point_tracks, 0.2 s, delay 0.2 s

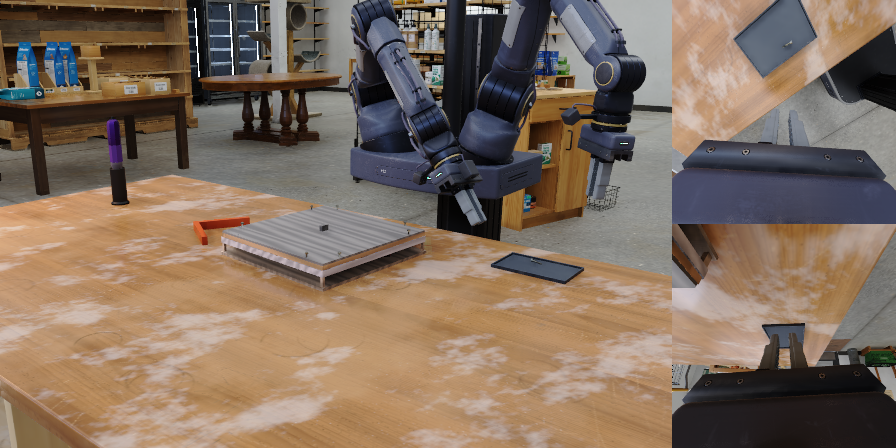R 290 -12 1346, 40 89 -24, 68 -11 73, 13. L 502 -63 1265, -6 94 33, -18 -33 93, 13. Base. Camera 431, 0 -96 -27
0: (450.1, 166.8, 1.374)
1: (471.6, 218.1, 1.334)
2: (480.1, 216.4, 1.358)
10: (607.1, 128.9, 1.225)
11: (590.1, 187.9, 1.280)
12: (599.5, 192.8, 1.249)
base: (0.000, 0.000, 0.000)

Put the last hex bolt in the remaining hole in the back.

0: (487.7, 182.3, 1.339)
1: (514.0, 233.2, 1.291)
2: (523.6, 230.4, 1.313)
10: (607.0, 128.9, 1.225)
11: (590.0, 187.9, 1.280)
12: (599.4, 192.9, 1.249)
